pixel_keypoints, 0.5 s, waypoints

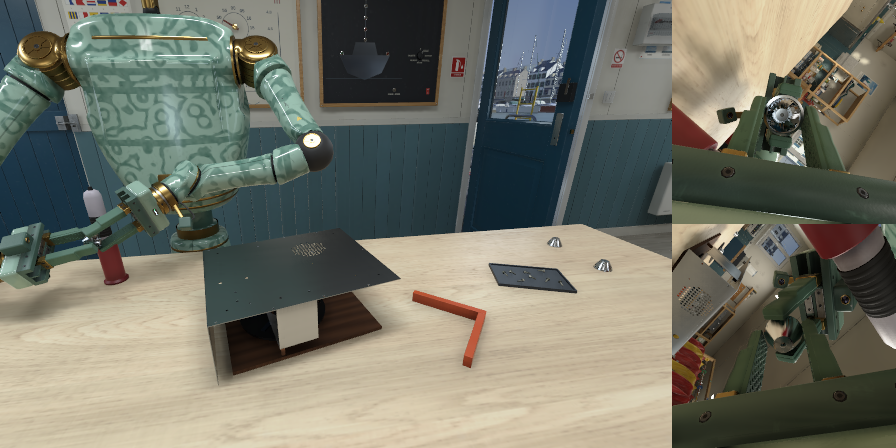R -471 31 600, 93 -27 26, -37 -72 59, 35. L -459 27 606, -61 60 -52, 3 -64 -77, 35. Base. Camera 364, -1 -94 -35

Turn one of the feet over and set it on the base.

R178551500250545491254502508 L321466499258506503272529495 B500500500
